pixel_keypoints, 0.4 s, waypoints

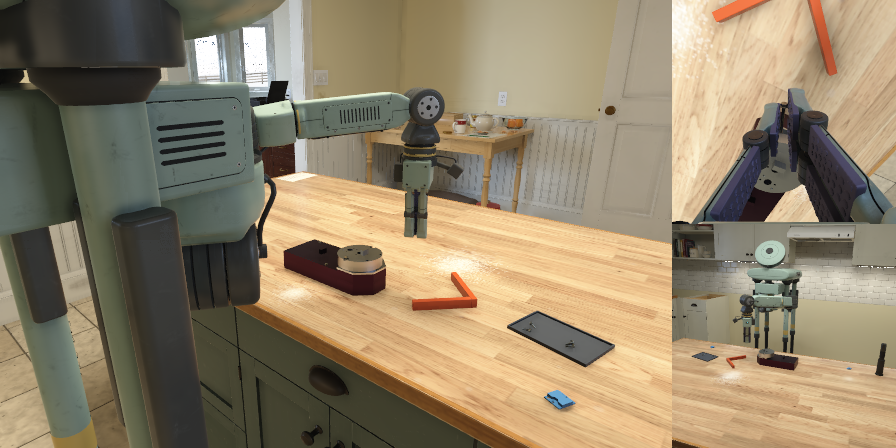R 166 9 950, 1 95 32, -28 31 -91, 6. Base. Camera 1222, -1 -95 -32

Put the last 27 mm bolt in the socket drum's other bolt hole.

R556430546557509539551512550 B500501500
